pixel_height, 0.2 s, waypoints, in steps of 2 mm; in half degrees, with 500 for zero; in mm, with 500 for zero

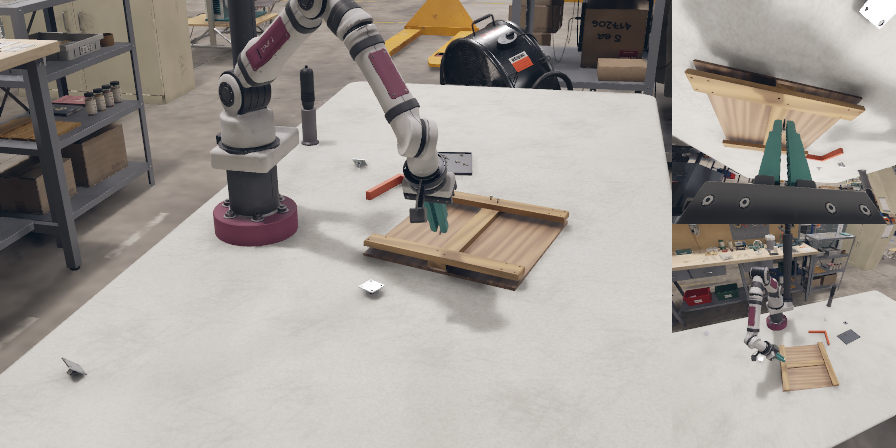R 161 573 1248, 21 83 51, -92 0 38, 6. Camera 1419, -1 41 91, 100 4 0

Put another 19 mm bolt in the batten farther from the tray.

R437228419500500500494
